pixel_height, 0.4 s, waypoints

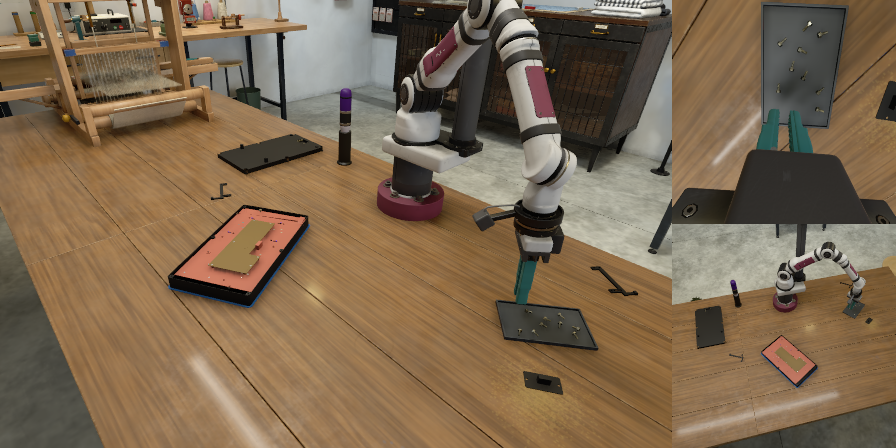R 327 484 576, 8 100 3, -20 5 -98, 10. Camera 538, 1 52 86, 100 -1 0

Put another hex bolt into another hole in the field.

R527300034494488500500
